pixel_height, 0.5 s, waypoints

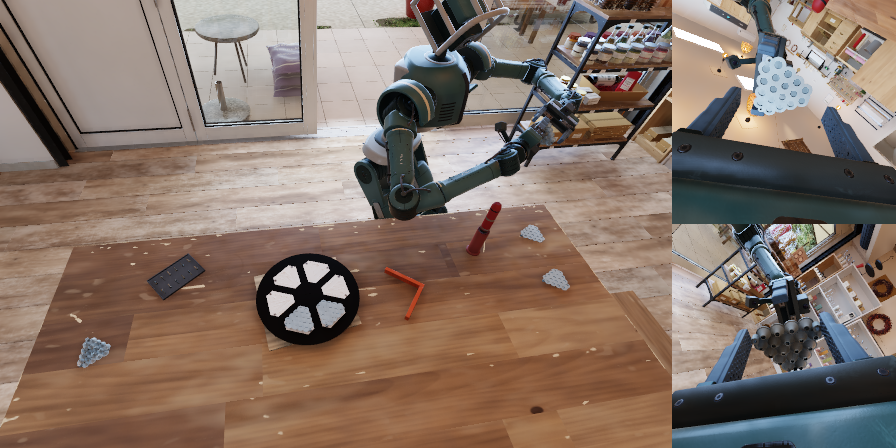R 630 614 936, 65 0 76, 26 -94 -23, 77. L 693 624 966, -65 0 -76, 71 34 -61, 92. Base. Camera 983, 3 75 66, 100 -4 0

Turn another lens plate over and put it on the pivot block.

R533130369500500500496 L543134360500500500500 B500500500
